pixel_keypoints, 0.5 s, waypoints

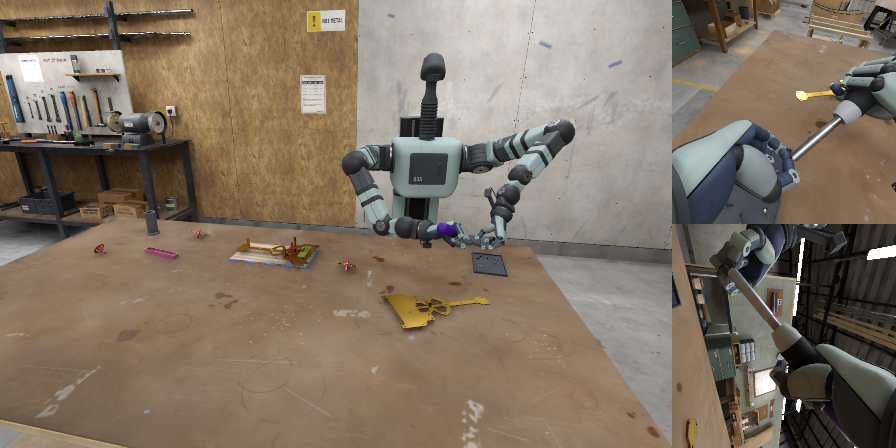R 365 68 1018, 42 68 -60, 67 -68 -30, 0, tips 29 54 86, 17 31 58, 5 30 57, -8 27 54. L 444 71 1137, -77 60 21, -32 -65 69, 0, tips 15 -32 90, 16 -43 92, 5 -38 53, -9 -36 47. Base. Camera 526, 0 -94 -34

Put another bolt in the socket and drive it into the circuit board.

R602493502625539502630532502t499502499i500507490m500508492r500511490 L673498500638529500642536500t502488493i503512491m500500501r500500500 B500500500
